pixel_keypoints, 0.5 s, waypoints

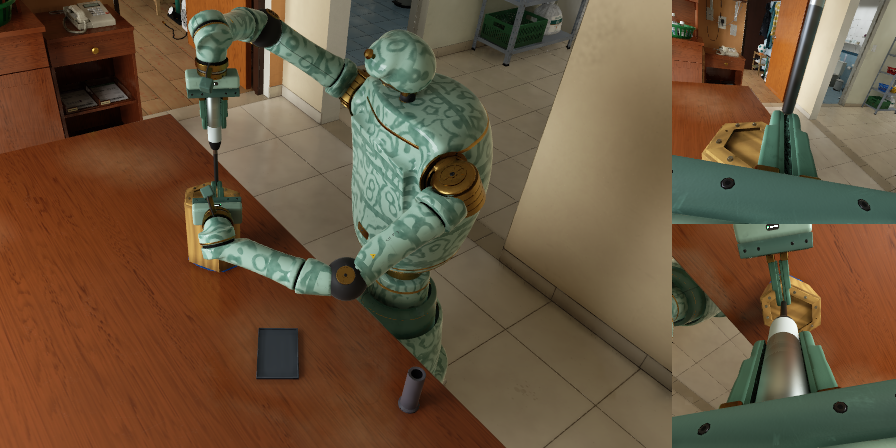R -276 -230 1367, -9 78 62, -96 9 -26, 31. L -290 -90 1468, -17 -62 76, 98 -4 19, 3. Base. Camera 1133, 9 -78 -62

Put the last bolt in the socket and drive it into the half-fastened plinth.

R376274500382348497374348503 L382502507387455507375456506
